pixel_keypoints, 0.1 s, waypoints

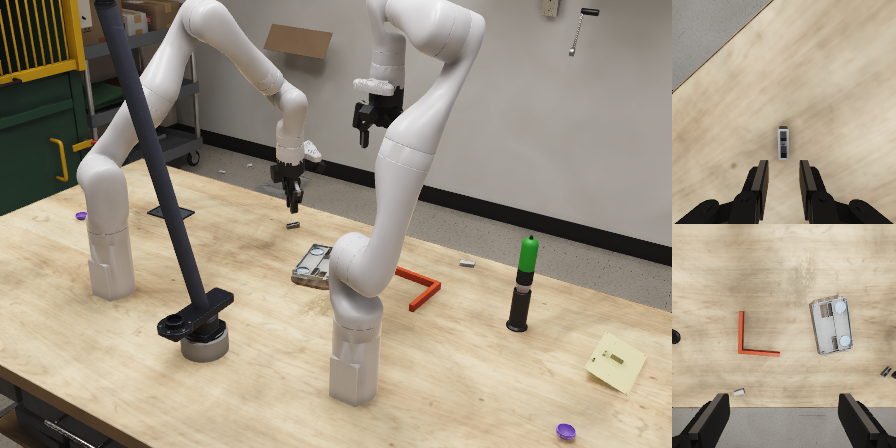R 105 -173 1588, -3 89 45, -85 -26 46, 85. L -121 -60 1966, -1 82 58, 37 54 -76, 27. Camera 917, 2 -89 -45

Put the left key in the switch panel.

R549305500 L454414502458476502453463502
